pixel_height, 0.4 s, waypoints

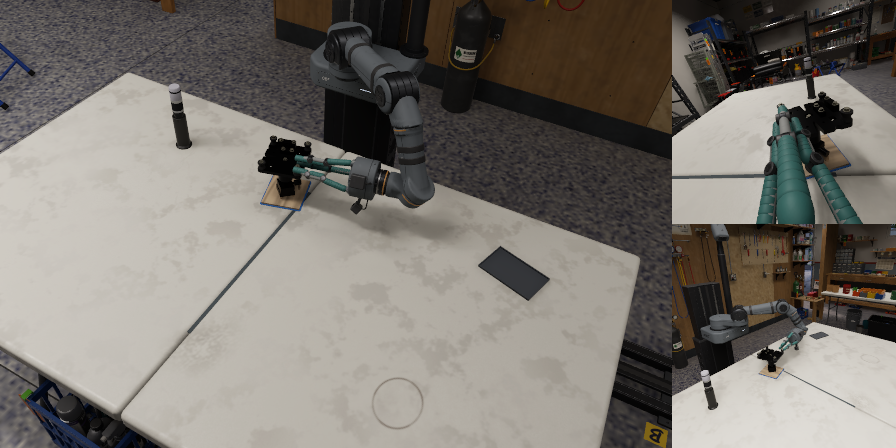R -53 940 1147, -96 0 28, 25 -49 84, 19. Base. Camera 1098, 3 71 71, 100 -4 0

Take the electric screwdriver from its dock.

R304160171500500499505 B500500500
